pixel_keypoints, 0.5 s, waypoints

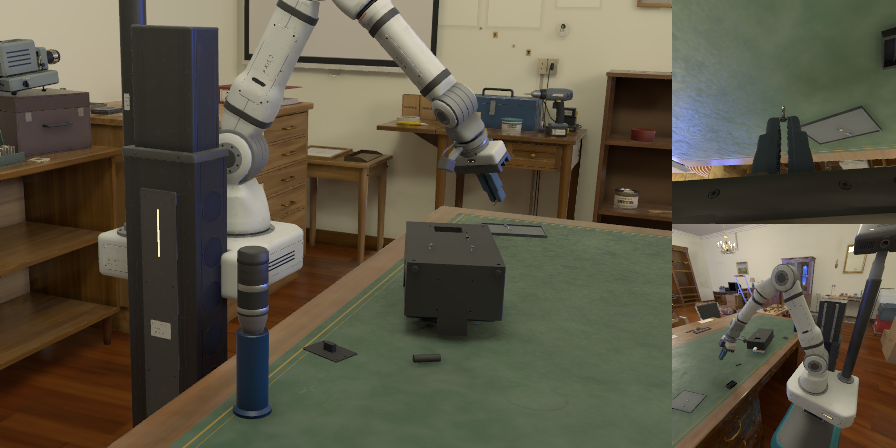R 332 -60 1705, 45 76 46, -70 -2 72, 6. Base. Camera 461, 3 -97 -24

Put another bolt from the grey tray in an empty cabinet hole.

R590406434640458421636458422 B500500500
